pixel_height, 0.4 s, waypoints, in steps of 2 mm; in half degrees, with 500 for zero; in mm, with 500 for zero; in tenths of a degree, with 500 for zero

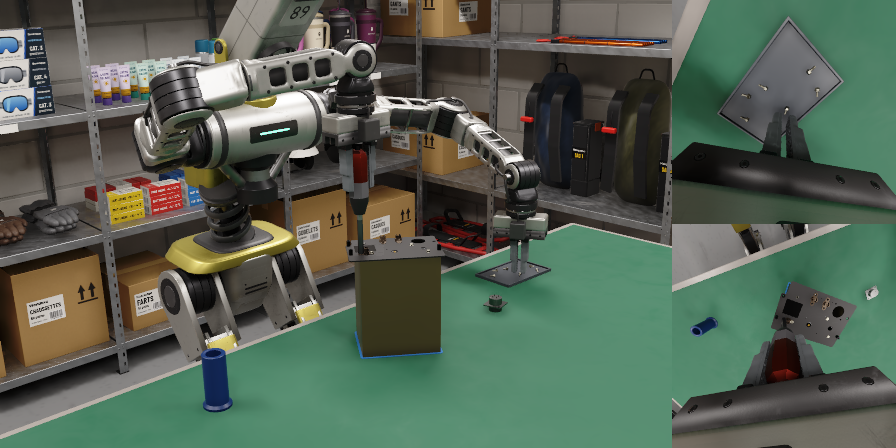R 26 342 1337, 1 100 0, 81 0 59, 33. L 382 632 1667, 0 100 0, 93 0 -37, 8. Base. Camera 1420, -1 30 95, 100 4 0

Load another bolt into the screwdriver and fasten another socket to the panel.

R357182538500500501490 L518268391500500500501 B500500500
